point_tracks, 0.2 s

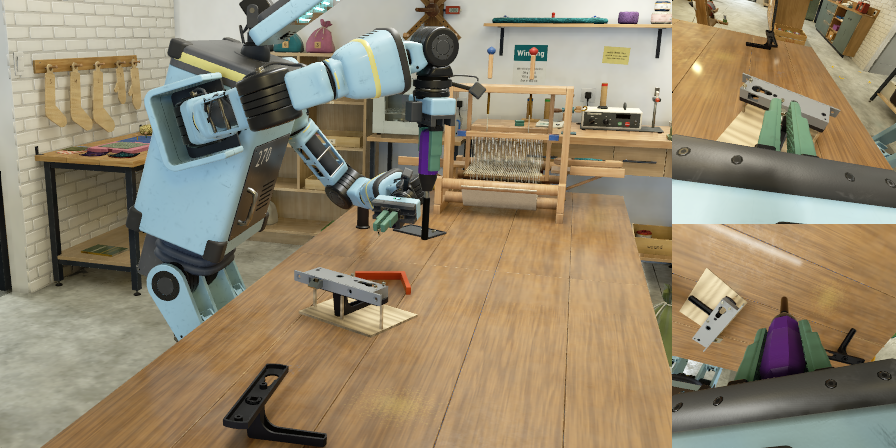R 172 -113 1417, -1 97 24, 28 24 -93, 34. L 106 5 1816, -44 42 -79, -89 -12 43, 8. Base. Camera 637, 1 -97 -24
0: (430.8, 95.9, 1.387)
1: (422.7, 159.3, 1.442)
2: (434.0, 164.0, 1.392)
10: (398.7, 204.4, 1.911)
11: (374.2, 224.2, 1.822)
12: (385.2, 225.7, 1.809)
base: (0.000, 0.000, 0.000)

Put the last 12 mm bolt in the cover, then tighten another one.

0: (430.7, 95.2, 1.387)
1: (426.1, 160.1, 1.426)
2: (430.3, 161.8, 1.407)
10: (398.7, 204.4, 1.910)
11: (375.6, 224.5, 1.820)
12: (383.5, 225.5, 1.811)
